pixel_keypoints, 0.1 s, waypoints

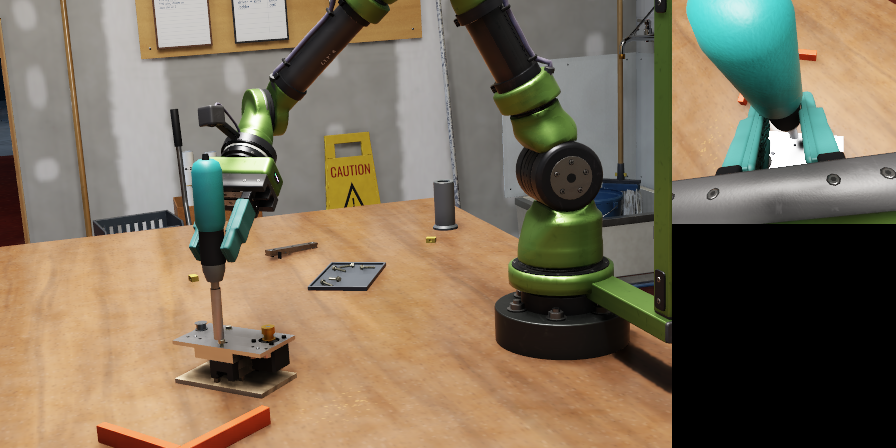R -142 27 1223, -23 79 -57, -94 -3 34, 30. Camera 455, -7 -97 -22

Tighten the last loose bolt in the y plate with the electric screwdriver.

R408426500389542504374542496
